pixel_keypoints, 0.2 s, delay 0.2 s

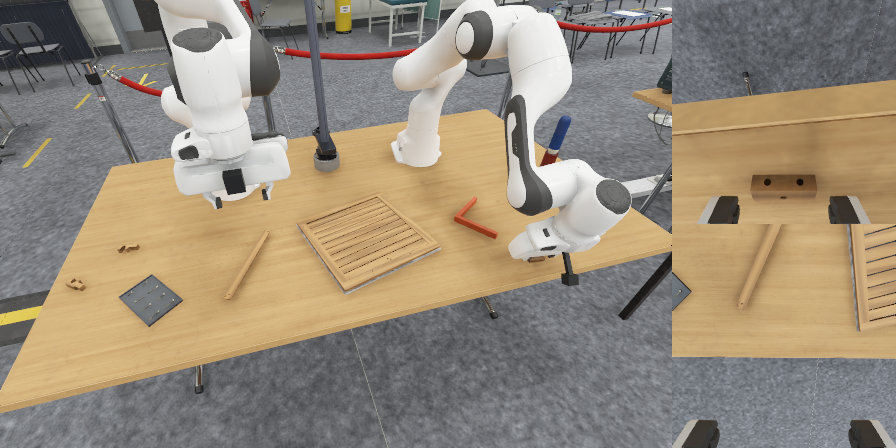R -184 -51 667, 5 76 65, 97 -19 15, 80. L 539 82 905, 1 49 87, -99 10 -5, 55. Camera 1467, -5 -75 -65

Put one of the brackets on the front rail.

R390375500 L726518508687551507714546507
